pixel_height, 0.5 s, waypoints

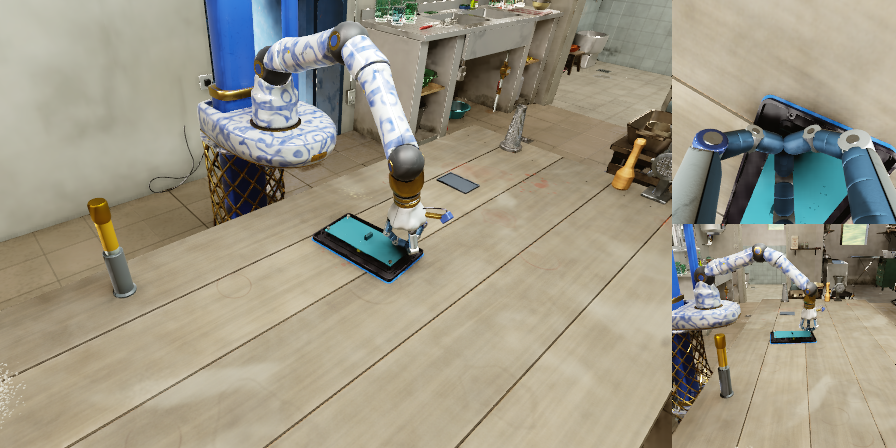R 203 648 851, 16 98 14, -76 22 -62, 1, tips 0 -9 132, 7 4 132, -7 4 132. Base. Camera 679, 2 57 82, 100 -4 0

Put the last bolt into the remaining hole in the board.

R408246030489500513499t500500500i499500500m502499499 B500500500
